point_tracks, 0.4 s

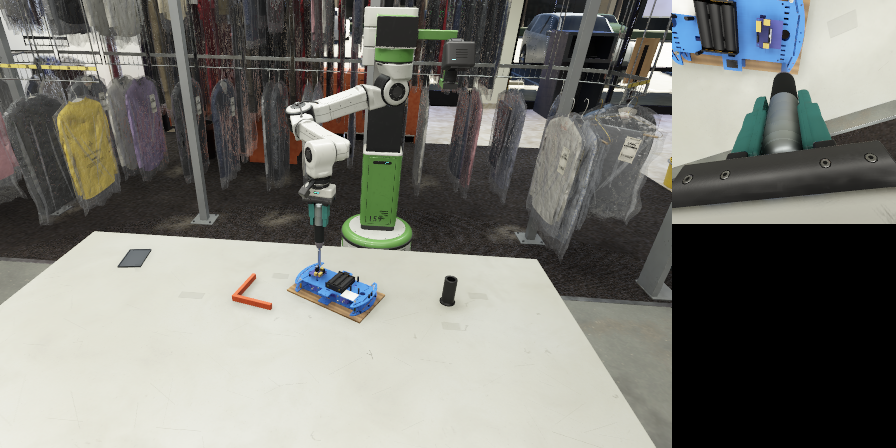R -53 -10 1312, -2 88 47, -96 -15 25, 31. Base. Camera 810, 2 -89 -46
0: (318.2, 184.8, 1.256)
1: (325.9, 221.1, 1.306)
2: (310.7, 218.8, 1.318)
base: (0.000, 0.000, 0.000)

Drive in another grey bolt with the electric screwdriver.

0: (318.2, 186.1, 1.259)
1: (321.2, 221.6, 1.312)
2: (315.3, 220.7, 1.317)
